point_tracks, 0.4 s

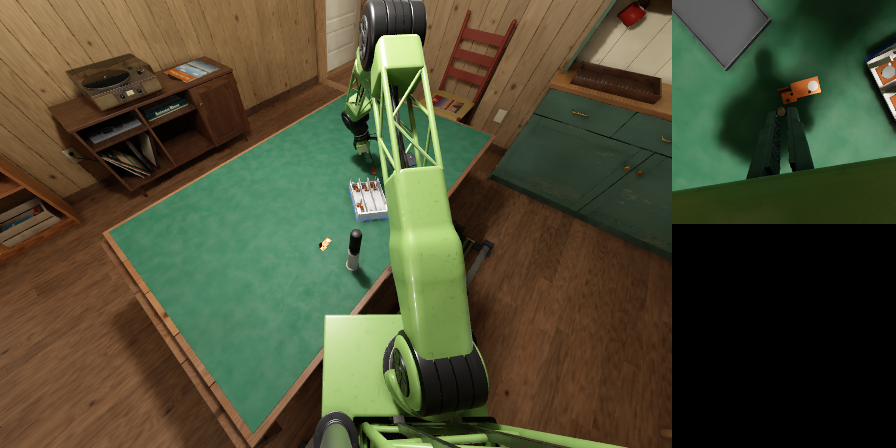R 167 -307 1153, 36 58 73, -15 81 -56, 10. Base. Head 0 54. Camera 790, 0 -59 -81
0: (362.3, 139.9, 1.065)
1: (369.3, 158.3, 1.162)
2: (368.8, 162.4, 1.144)
base: (0.000, 0.000, 0.000)
head: (-0.001, 0.944)

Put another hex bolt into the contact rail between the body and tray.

0: (363.1, 145.4, 1.075)
1: (369.7, 163.1, 1.172)
2: (369.5, 166.0, 1.161)
